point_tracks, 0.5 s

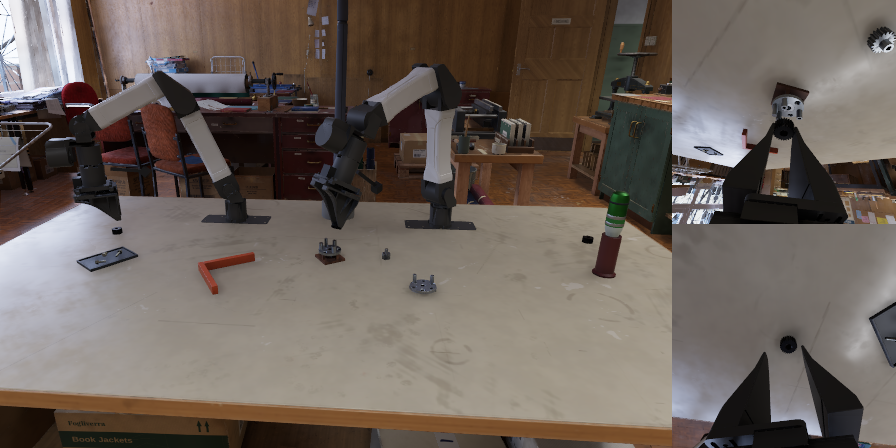R -599 -27 1296, 1 94 33, 39 30 -87, 44. L 6 -6 1137, -38 92 5, 55 27 -79, 25. Camera 476, 0 -94 -35
0: (110.0, 170.3, 1.257)
1: (117.4, 209.9, 1.324)
2: (117.2, 216.4, 1.268)
10: (356.7, 174.3, 1.132)
11: (342.8, 222.9, 1.119)
12: (332.6, 218.0, 1.155)

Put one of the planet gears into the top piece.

0: (110.1, 170.3, 1.257)
1: (117.4, 209.9, 1.324)
2: (117.2, 216.4, 1.268)
10: (351.6, 177.5, 1.135)
11: (336.6, 225.5, 1.124)
12: (327.6, 220.9, 1.158)
